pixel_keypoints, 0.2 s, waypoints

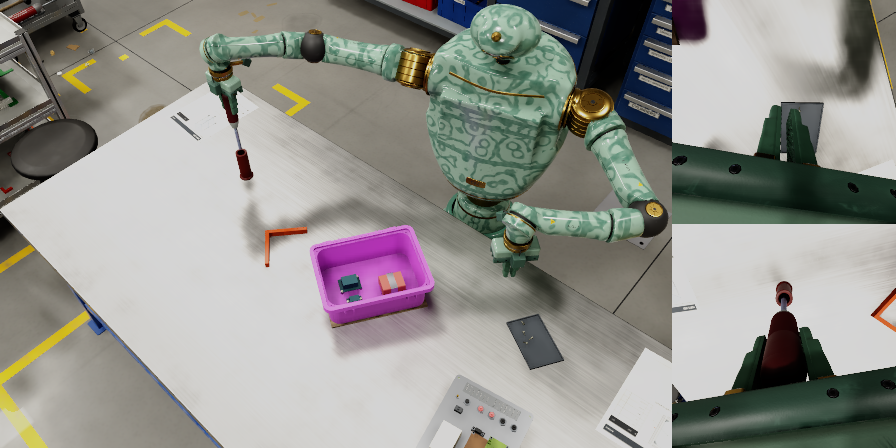R -328 -361 1924, 6 64 77, 73 49 -47, 34. L 453 125 1629, 6 64 77, 100 -7 -2, 8. Base. Camera 1521, -6 -64 -76

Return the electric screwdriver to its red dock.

R387283506390327504400334508 L678527500678569500664570500
